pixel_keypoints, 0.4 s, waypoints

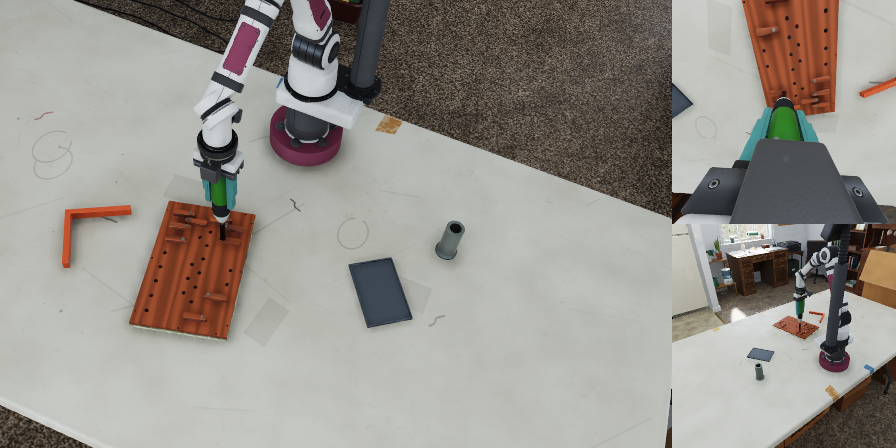R -220 -48 1338, -11 57 82, -93 -35 13, 34. Camera 1255, 11 -57 -82

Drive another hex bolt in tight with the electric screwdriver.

R369394504383459503373454501
